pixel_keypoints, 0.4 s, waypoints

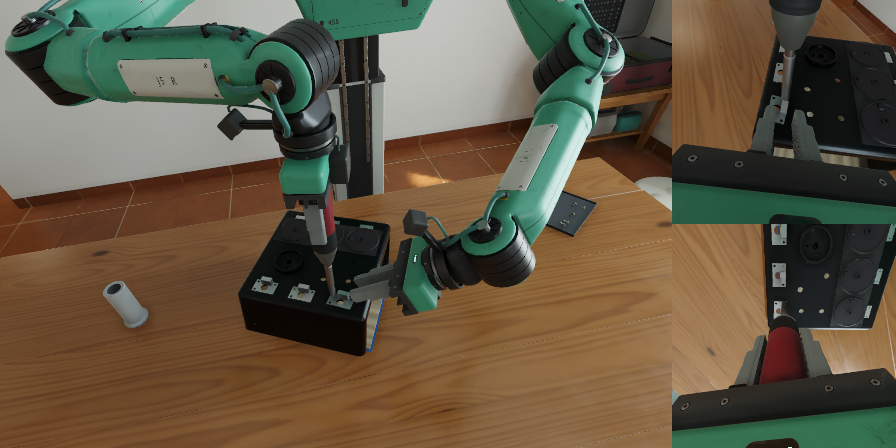R -21 0 497, 9 73 67, 10 -68 73, 36. L 39 99 571, -78 32 53, 28 -59 76, 19. Camera 624, -8 -74 -67

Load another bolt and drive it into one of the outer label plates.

R473388509484509534485494482 L595565500
